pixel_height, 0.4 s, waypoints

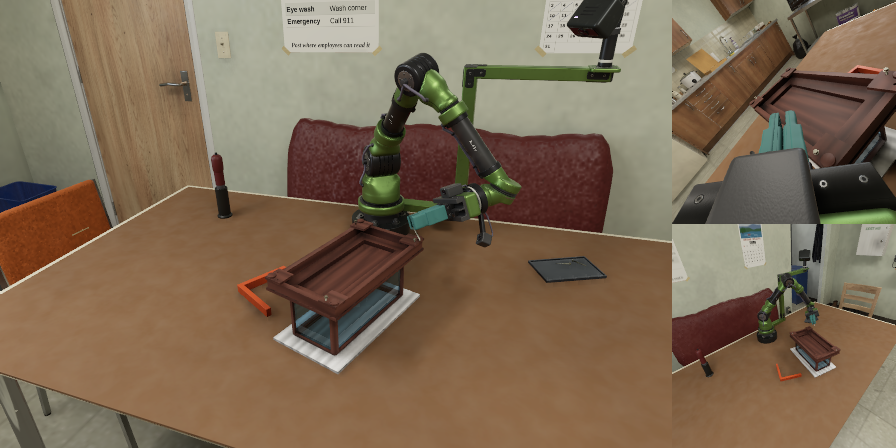R 150 419 872, -91 14 -38, -31 36 88, 6. Camera 625, -1 43 90, 100 3 0

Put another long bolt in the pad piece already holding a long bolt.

R376196217519515550494
